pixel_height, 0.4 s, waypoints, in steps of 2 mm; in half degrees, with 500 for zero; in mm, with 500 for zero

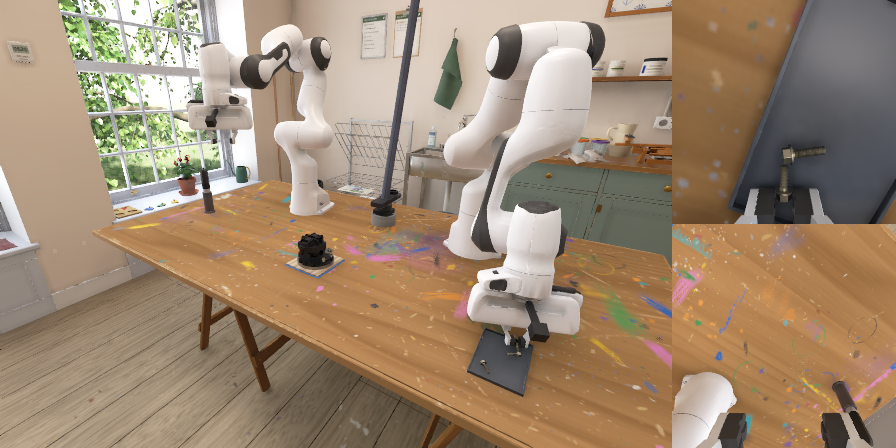R -376 142 1105, 0 100 0, -100 0 -2, 47. L 377 474 535, -5 98 -20, -97 0 23, 11. Camera 1252, 0 37 93, 100 0 0

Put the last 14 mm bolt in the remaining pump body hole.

R222139555 L515333396500480500489
